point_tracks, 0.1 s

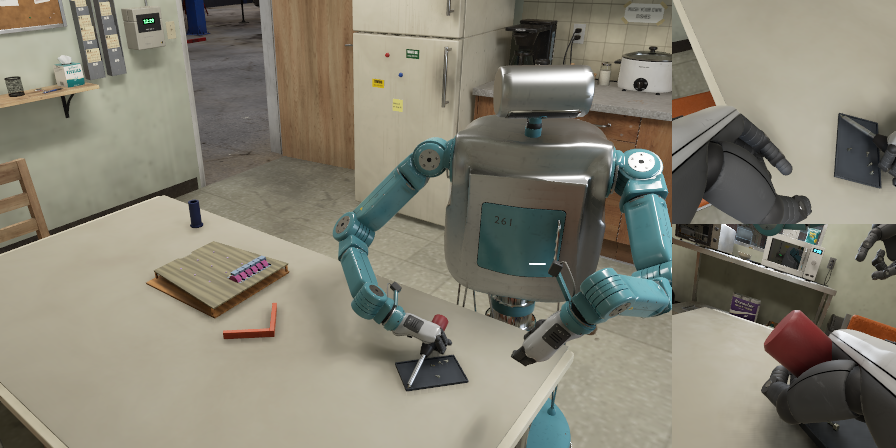R 259 311 1404, 53 69 49, 66 3 -75, 0, tips 34 65 102, 20 39 66, 6 39 65. L 373 242 1148, -8 30 95, 65 -71 28, 14, tips 15 -26 124, 15 -68 125, 7 -44 74. Base. Camera 899, -3 -90 -43
0: (418.6, 320.6, 1.345)
1: (437.8, 349.6, 1.411)
2: (444.4, 351.2, 1.396)
3: (0.034, 0.065, 0.102)
4: (0.020, 0.039, 0.066)
5: (0.006, 0.039, 0.065)
10: (547.6, 337.7, 1.034)
11: (526.6, 337.7, 1.153)
12: (517.0, 350.9, 1.143)
13: (0.015, -0.026, 0.124)
14: (0.015, -0.068, 0.125)
15: (0.007, -0.044, 0.074)
base: (0.000, 0.000, 0.000)

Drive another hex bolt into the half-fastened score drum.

0: (418.1, 320.8, 1.343)
1: (437.4, 349.7, 1.409)
2: (444.0, 351.3, 1.394)
3: (0.035, 0.066, 0.102)
4: (0.022, 0.047, 0.057)
5: (0.006, 0.047, 0.057)
10: (547.6, 337.8, 1.034)
11: (526.5, 337.9, 1.152)
12: (516.9, 351.0, 1.143)
13: (0.015, -0.027, 0.124)
15: (0.006, -0.044, 0.074)
